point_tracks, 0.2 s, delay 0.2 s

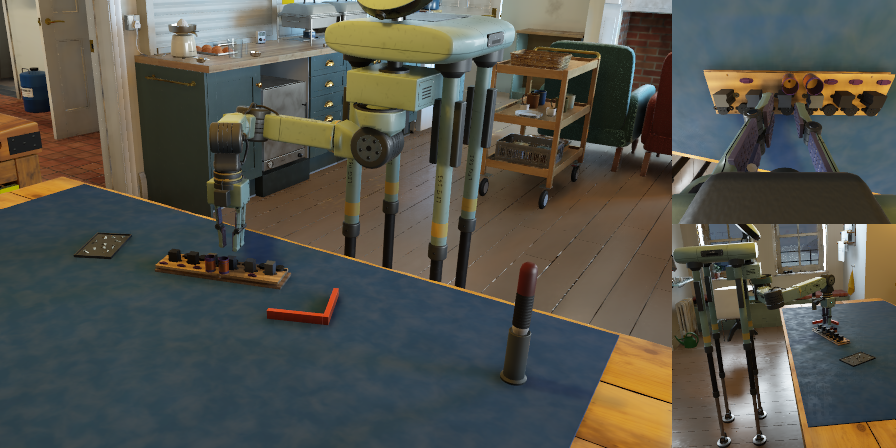R -248 38 1550, -2 93 37, -97 -11 22, 26. Base. Camera 707, 2 -93 -37
0: (227.5, 190.7, 1.506)
1: (238.5, 240.3, 1.545)
2: (220.1, 238.0, 1.555)
base: (0.000, 0.000, 0.000)

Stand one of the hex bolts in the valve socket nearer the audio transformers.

0: (227.6, 190.8, 1.506)
1: (238.6, 240.4, 1.545)
2: (220.2, 238.1, 1.555)
base: (-0.001, -0.006, 0.000)
